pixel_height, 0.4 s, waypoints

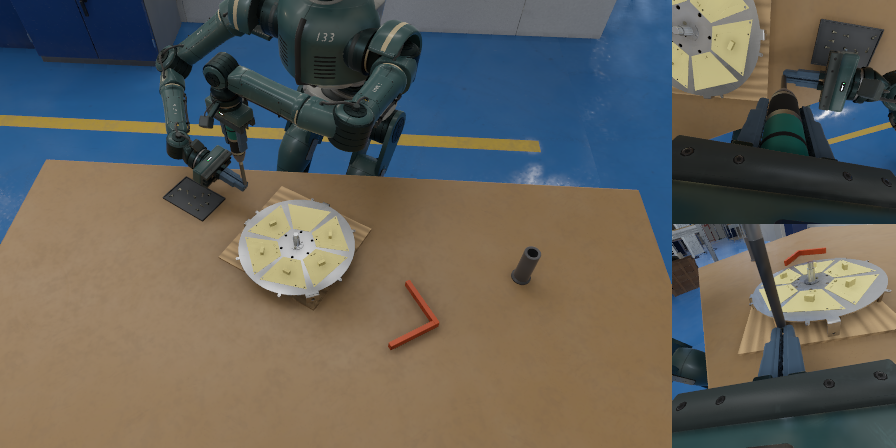R -250 1097 967, 85 24 -48, -49 -1 -87, 2. L -242 933 960, 0 100 0, -78 0 63, 36. Base. Camera 1173, 0 80 61, 100 0 0

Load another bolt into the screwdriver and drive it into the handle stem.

R241185073500500500503 L235140243500500500486 B500500500
